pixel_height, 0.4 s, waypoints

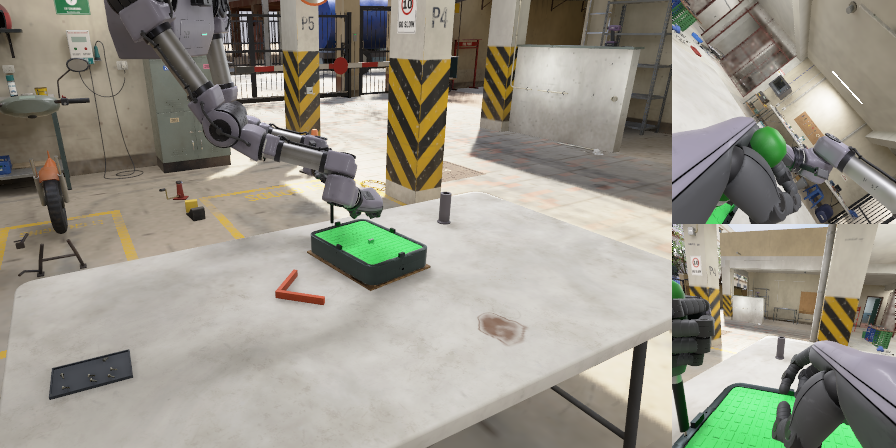R 73 490 1337, -6 80 59, 85 -27 45, 1, tips 15 35 108, 22 58 110, 5 44 74, -11 40 66, -27 38 59. L -31 392 1380, -29 -3 -96, -96 2 29, 0, tips 15 -23 123, 19 -29 115, 5 -43 77, -11 -39 75, -27 -36 73. Base. Camera 641, 0 37 93, 100 1 0

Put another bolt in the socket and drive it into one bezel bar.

R361214146500500500501t500500501i500500500m500500500r500500501l500500500 L326177245501500500500t504484497i499517485m500500497r500499491l500499486 B500500500
